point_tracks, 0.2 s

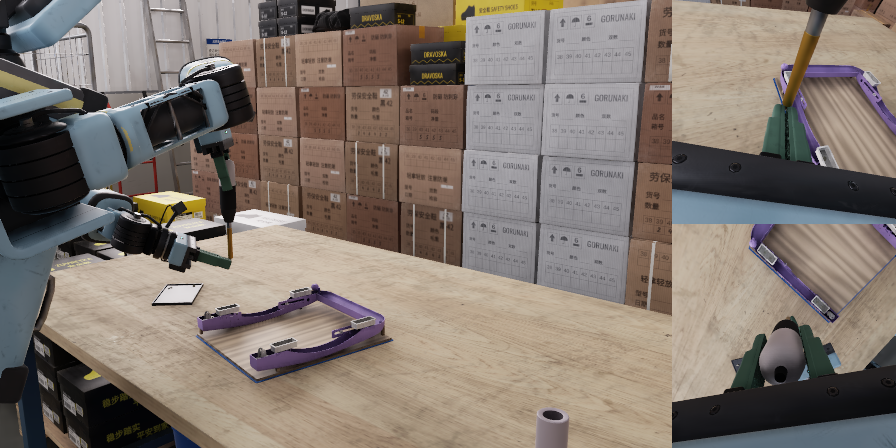R -231 -88 1386, 23 95 21, -2 22 -98, 35. L -245 86 1422, 90 31 29, 23 20 -95, 2. Base. Camera 514, -2 -98 -22
0: (212.5, 127.5, 1.361)
1: (229.9, 180.3, 1.413)
2: (225.1, 184.3, 1.359)
10: (170.9, 245.5, 1.387)
11: (224.5, 263.4, 1.411)
12: (223.8, 260.8, 1.432)
base: (0.000, 0.000, 0.000)

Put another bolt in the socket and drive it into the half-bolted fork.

0: (212.4, 126.8, 1.360)
1: (228.2, 181.0, 1.395)
2: (226.5, 182.4, 1.375)
10: (170.9, 245.5, 1.387)
11: (224.4, 263.3, 1.412)
12: (223.8, 260.9, 1.431)
